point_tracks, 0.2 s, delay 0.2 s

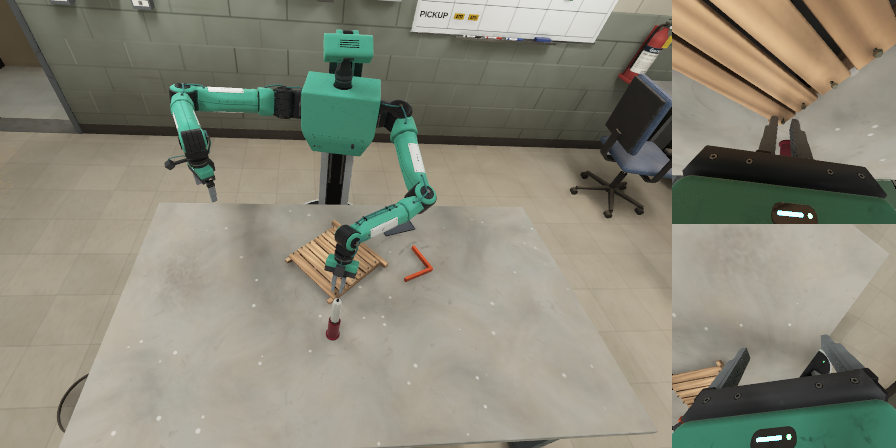R -473 -125 1272, -8 68 73, -65 -59 48, 106. L 4 233 1260, -17 90 40, 96 25 -15, 18. Base. Camera 1127, 8 -68 -73
0: (198.1, 162.2, 1.184)
1: (213.5, 198.3, 1.242)
2: (197.0, 179.6, 1.302)
10: (342.2, 259.1, 1.213)
11: (341.2, 289.2, 1.258)
12: (331.1, 286.2, 1.263)
base: (0.000, 0.000, 0.000)

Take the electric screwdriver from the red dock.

0: (198.2, 162.2, 1.184)
1: (213.5, 198.3, 1.242)
2: (197.1, 179.6, 1.302)
10: (342.1, 258.3, 1.210)
11: (341.1, 288.4, 1.255)
12: (330.9, 285.5, 1.261)
